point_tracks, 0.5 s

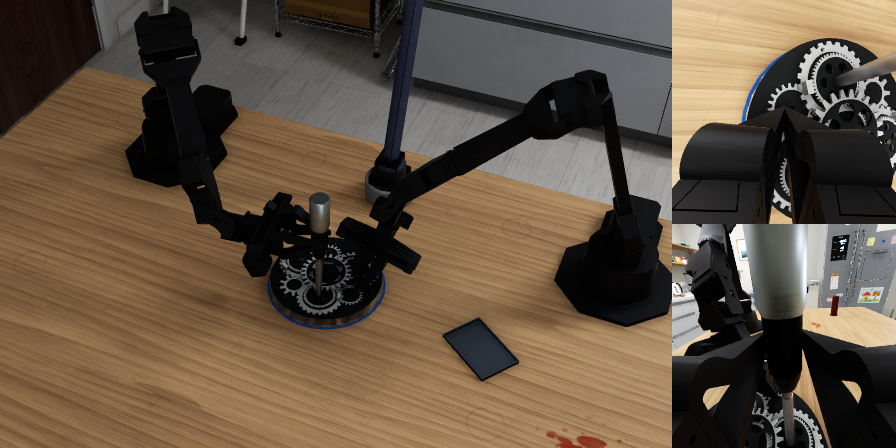R -25 25 1532, 95 20 -22, -30 66 -69, 29. L 40 113 1632, -37 84 40, -86 -47 18, 0. Camera 1231, -1 -73 -68
0: (253.2, 223.5, 1.559)
1: (324.8, 228.5, 1.549)
2: (315.6, 248.1, 1.515)
10: (383.8, 230.1, 1.584)
11: (352.6, 283.8, 1.634)
12: (362.4, 289.2, 1.630)

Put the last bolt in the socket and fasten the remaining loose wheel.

0: (253.2, 223.6, 1.559)
1: (326.3, 225.6, 1.555)
2: (313.8, 252.0, 1.510)
10: (384.1, 230.1, 1.584)
11: (352.7, 283.8, 1.634)
12: (362.5, 289.2, 1.630)
